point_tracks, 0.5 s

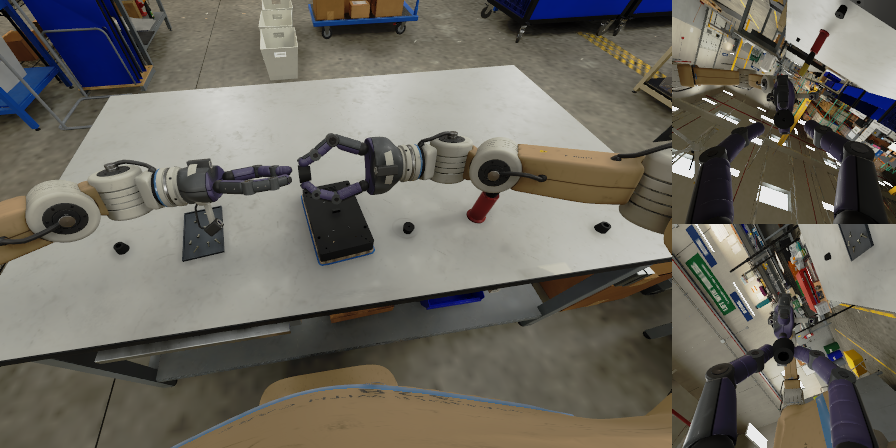R -44 -80 436, -99 12 -10, 7 91 40, 20, tips 0 -19 146, 0 18 146. L -85 -76 432, 99 -12 9, -13 -39 91, 46, tips 0 32 146, 0 -31 146. Base. Head -8 54. Camera 577, 0 -59 -81
0: (380.7, 165.0, 0.448)
1: (306.2, 160.0, 0.428)
2: (309.1, 184.9, 0.444)
3: (0.000, -0.019, 0.146)
4: (0.000, 0.018, 0.146)
10: (202.5, 183.0, 0.421)
11: (281.8, 170.2, 0.462)
12: (279.9, 179.7, 0.402)
13: (0.000, 0.032, 0.146)
14: (0.000, -0.031, 0.146)
base: (0.000, 0.000, 0.000)
head: (-0.147, 0.940)

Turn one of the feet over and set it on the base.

0: (380.5, 165.0, 0.448)
1: (306.6, 164.8, 0.431)
2: (308.4, 180.5, 0.441)
3: (0.000, -0.010, 0.142)
4: (0.000, 0.005, 0.142)
10: (192.5, 184.2, 0.420)
11: (273.0, 171.4, 0.461)
12: (269.6, 181.1, 0.400)
